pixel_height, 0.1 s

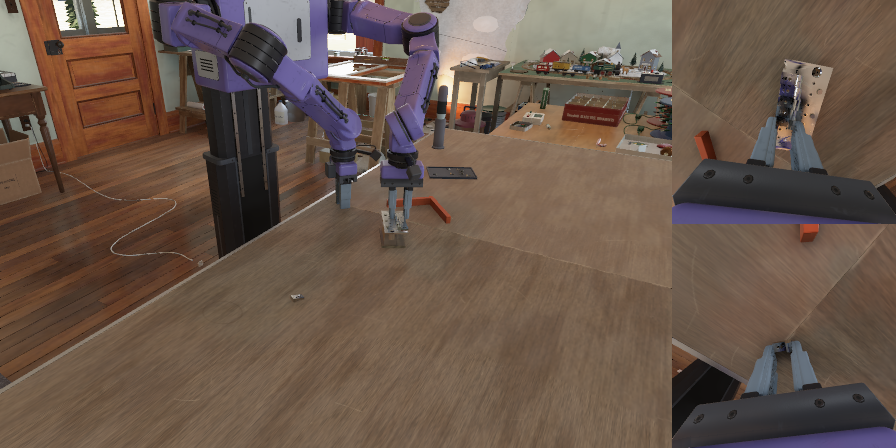R 17 512 1164, 0 100 0, 28 0 -96, 23. L 148 468 1000, 0 100 0, -100 0 3, 23. Base. Camera 524, 0 45 89, 100 0 0

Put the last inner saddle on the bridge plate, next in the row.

R342198019500501500477 L398211056500500500515 B500500500
